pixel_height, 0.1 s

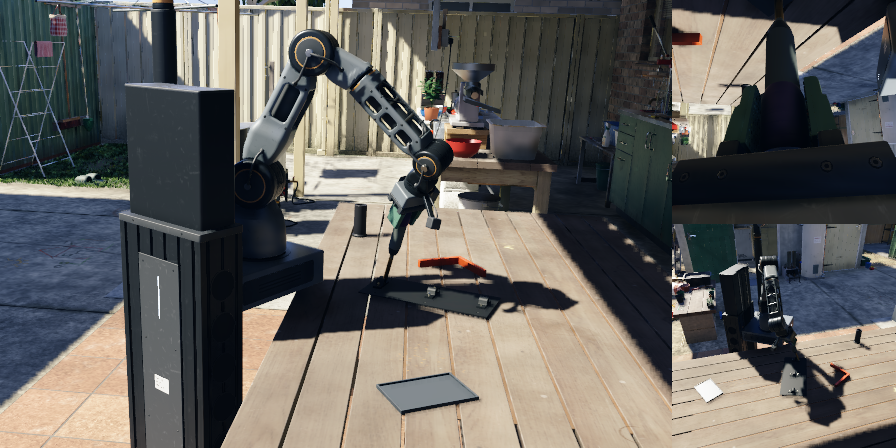R 166 379 1555, -26 82 51, -84 7 -54, 35. Base. Camera 571, 1 25 97, 100 -3 0

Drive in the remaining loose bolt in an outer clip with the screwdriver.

R401215197500500500465 B500500500
